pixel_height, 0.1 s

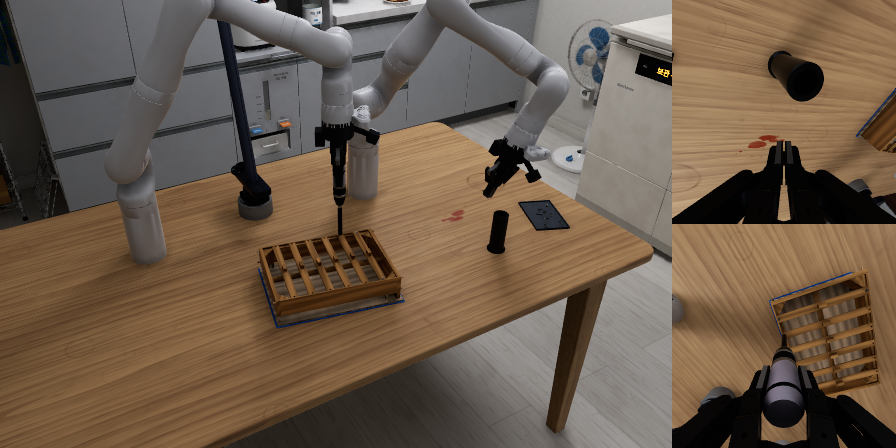R -1 708 1303, 1 100 0, -3 0 -100, 31. L 398 808 1401, -34 94 4, -74 -24 -63, 2. Camera 955, -1 55 84, 100 1 0

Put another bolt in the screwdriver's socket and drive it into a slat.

R337176241500500501490 L484189152518477500498
